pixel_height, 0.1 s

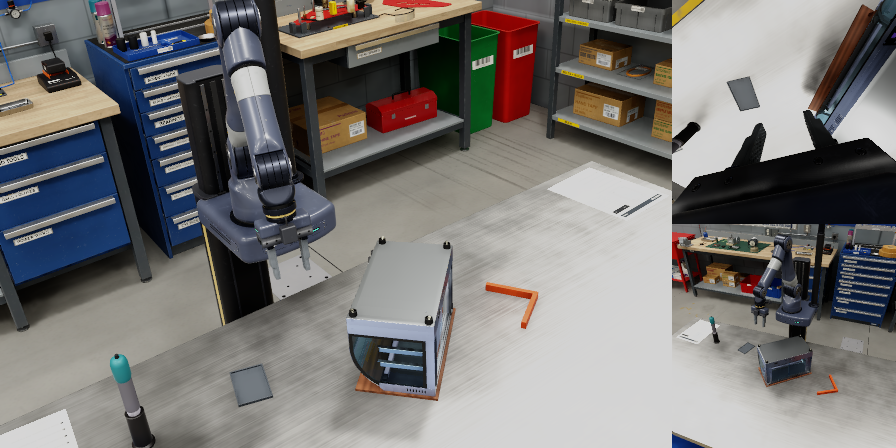R -167 822 1257, 6 99 -11, 93 -2 38, 56. Base. Camera 1088, -4 50 87, 100 9 0

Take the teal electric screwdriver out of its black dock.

R273277268502503502503 B500500500
